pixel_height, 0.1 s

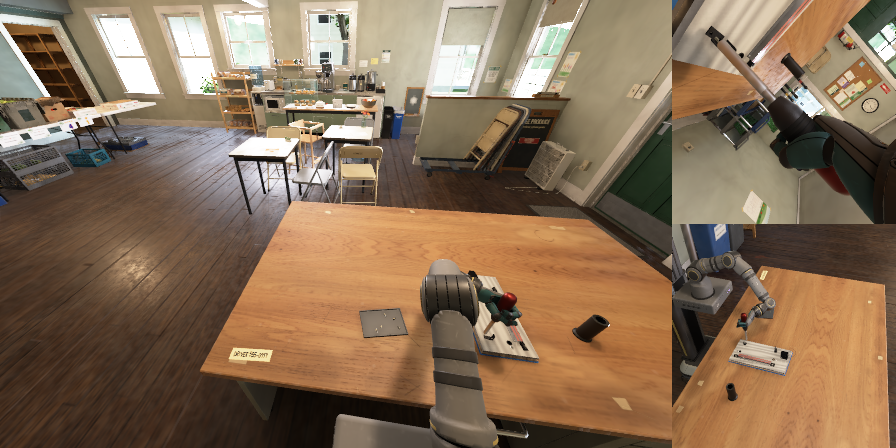R 475 561 311, 22 5 -97, 97 7 22, 0, tips 30 55 85, 16 30 60, 5 29 59. Base. Camera 733, 0 60 80, 100 0 0

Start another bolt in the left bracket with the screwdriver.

R517326170501500500500t498508495i502507483m500510487 B500500500
